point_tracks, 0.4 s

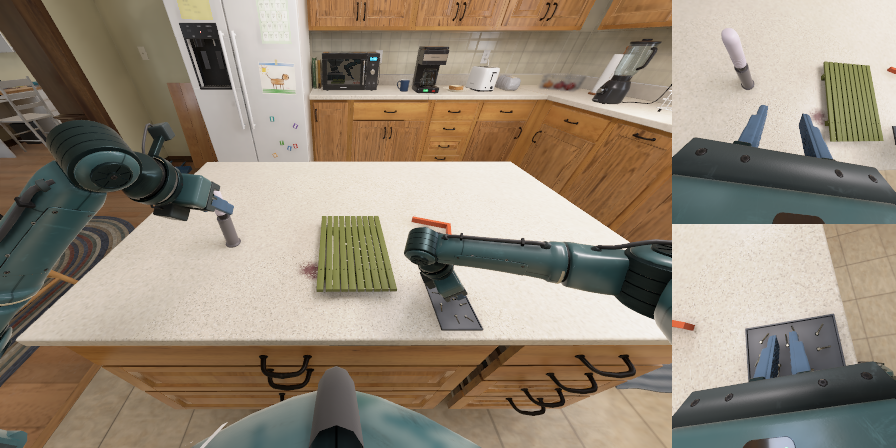R 301 167 558, 62 59 52, 5 63 -77, 16. L -246 -34 456, 11 20 97, 98 11 -13, 45. Base. Head 0 39. Camera 521, 0 -78 -63
0: (437.7, 266.6, 0.495)
1: (452.6, 284.0, 0.571)
2: (459.3, 296.3, 0.544)
10: (163.9, 185.0, 0.339)
11: (229.0, 208.0, 0.451)
12: (199.8, 204.7, 0.460)
base: (0.000, 0.000, 0.000)
head: (0.001, 0.679)

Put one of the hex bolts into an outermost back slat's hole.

0: (436.2, 269.5, 0.500)
1: (451.3, 286.7, 0.576)
2: (457.8, 298.9, 0.549)
10: (163.8, 184.9, 0.338)
11: (229.0, 207.9, 0.451)
12: (199.8, 204.6, 0.460)
head: (-0.001, 0.679)
